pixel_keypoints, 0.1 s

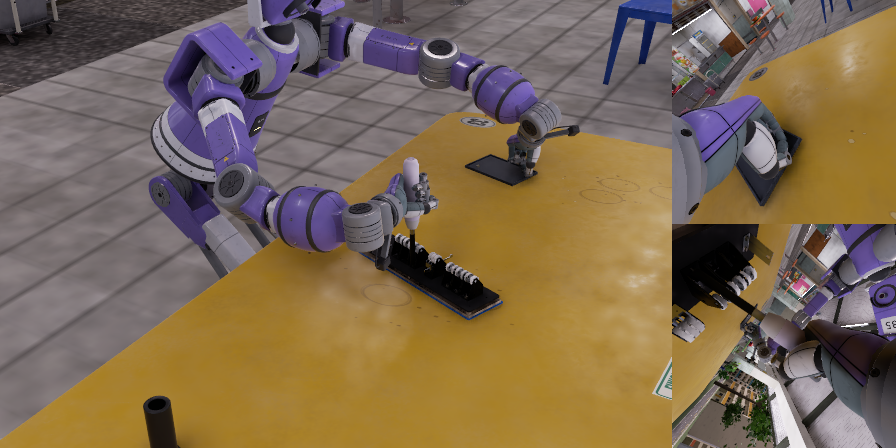R 202 -60 1633, 95 -17 25, -30 -44 85, 0, tips 35 64 102, 20 40 65, 5 39 65, -10 37 58. L 455 -119 2087, 3 85 52, 13 51 -85, 0, tips 18 -41 105, 19 -54 107, 7 -45 63, -10 -43 56. Base. Camera 905, -3 -88 -48

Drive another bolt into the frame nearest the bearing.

R546468501607455501603449501t500501500i501506493m500508495r499507494 L690359501687429501685423501t501496498i501503499r500500500 B500500500
